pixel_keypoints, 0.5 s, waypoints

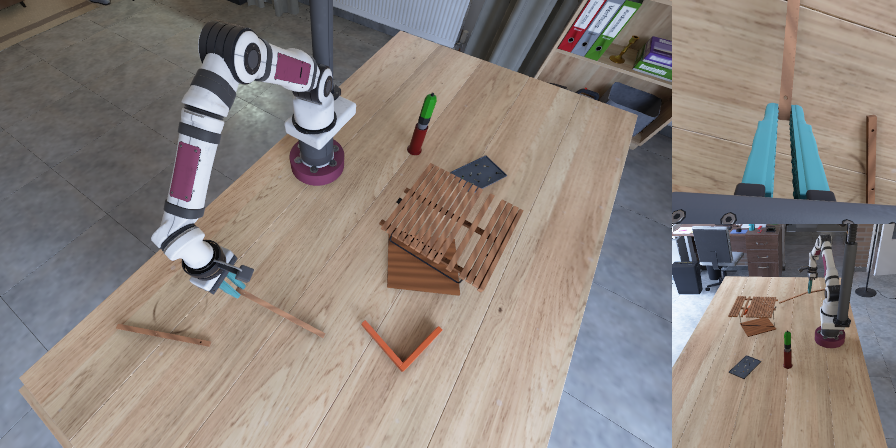R -221 146 660, 8 52 85, -41 80 -44, 11. Camera 725, 0 -50 -87

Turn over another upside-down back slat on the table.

R402588565408597559402610564
